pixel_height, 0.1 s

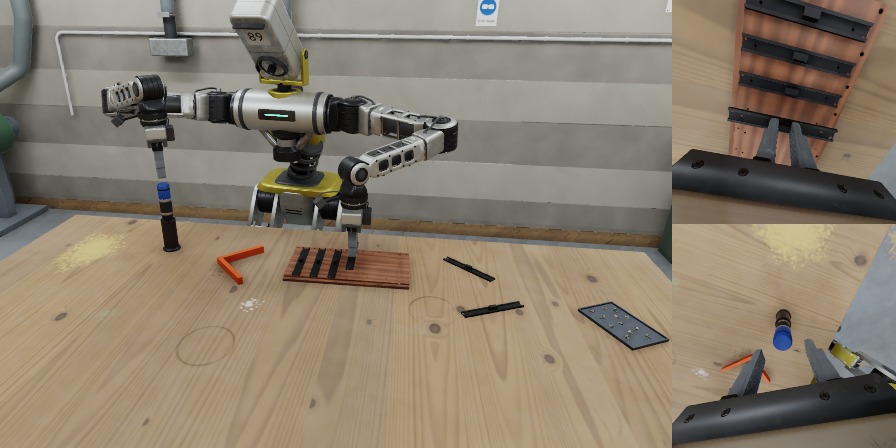R -456 395 1239, 0 100 0, -37 0 93, 56. L 46 568 1126, 0 100 0, 13 0 99, 17. Base. Camera 623, 0 40 91, 100 -1 0

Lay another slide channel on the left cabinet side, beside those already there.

R160169228 L352250052500500500483 B500500500
